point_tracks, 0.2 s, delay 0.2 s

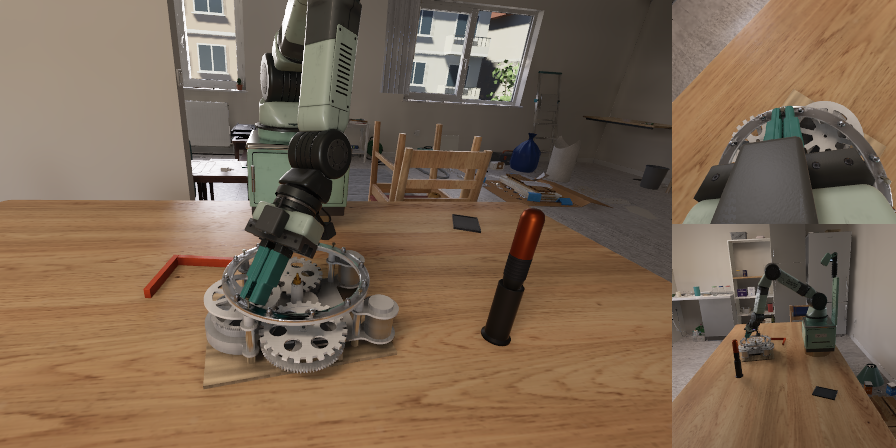R -110 95 467, -38 90 -21, -86 -26 44, 6. Camera 1158, 6 -92 -40
0: (290.9, 214.1, 0.493)
1: (262.2, 295.7, 0.461)
2: (247.9, 289.0, 0.473)

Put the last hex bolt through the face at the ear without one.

0: (291.7, 215.2, 0.493)
1: (261.3, 296.0, 0.463)
2: (250.2, 290.8, 0.472)
